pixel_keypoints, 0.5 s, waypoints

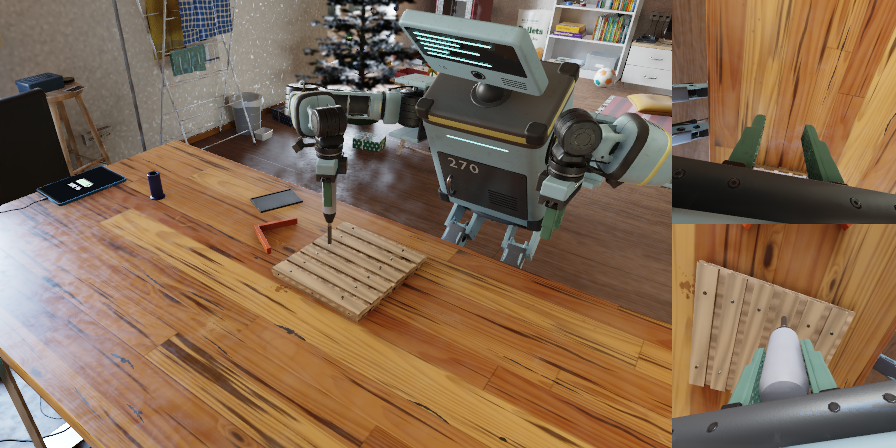R -17 -69 1329, 0 85 53, 15 -52 84, 37. L 438 8 1040, -1 85 53, -63 41 -66, 41. Base. Camera 818, 1 -85 -53

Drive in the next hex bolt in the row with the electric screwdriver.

R493400503492469506494457500 L727426500707513501717495501 B500500500
